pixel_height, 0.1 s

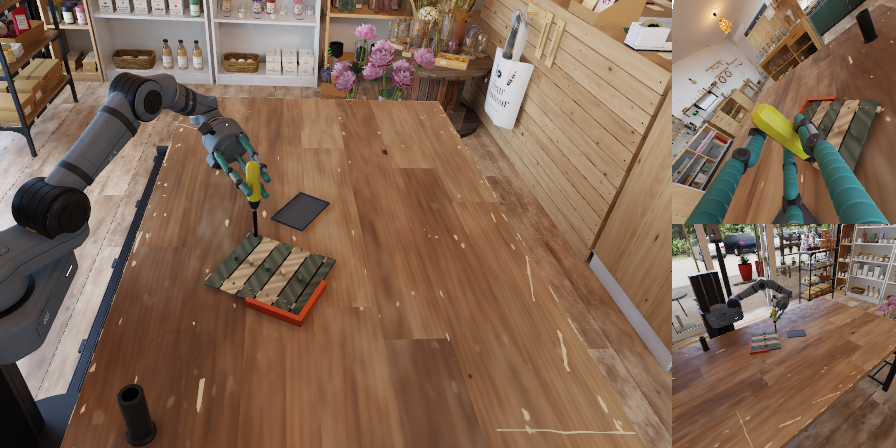R -136 642 984, 57 24 -79, -81 1 -58, 45. Base. Camera 802, 4 60 80, 100 -6 0

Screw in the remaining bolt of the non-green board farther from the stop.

R258190149500501501485
